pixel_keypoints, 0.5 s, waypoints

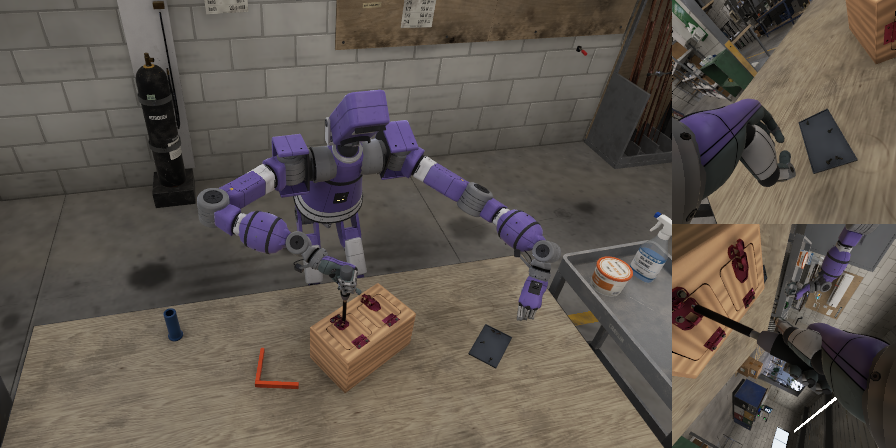R 43 214 1425, 28 83 -48, 94 -14 32, 0, tips 65 96 78, 21 30 72, 6 27 61, -11 24 57. L 588 290 1634, -3 76 65, 41 -58 70, 7, tips 17 -31 107, 18 -62 108, 6 -43 74, -10 -40 66. Base. Camera 1386, 3 -76 -64

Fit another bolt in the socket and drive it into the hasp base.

R501558501510615501517613501t500499502i501500495m499503498r500503494 L692596500682627502681639498t500500500i500500500m500500500r500500500 B500500500
